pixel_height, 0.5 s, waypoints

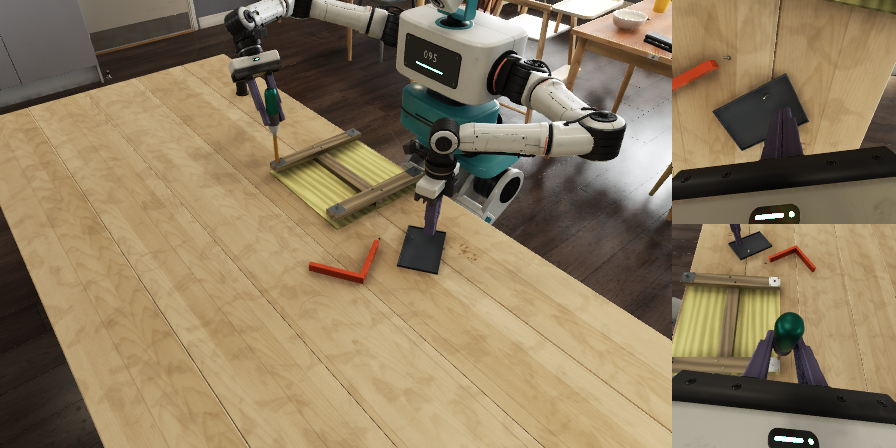R -167 642 1170, 32 78 -54, -86 0 -51, 32. L 226 803 915, 0 100 0, 57 0 82, 0. Base. Camera 839, 0 65 76, 100 1 0

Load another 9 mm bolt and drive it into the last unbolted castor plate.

R273115205500500500468 L412227042500568500514 B500500500
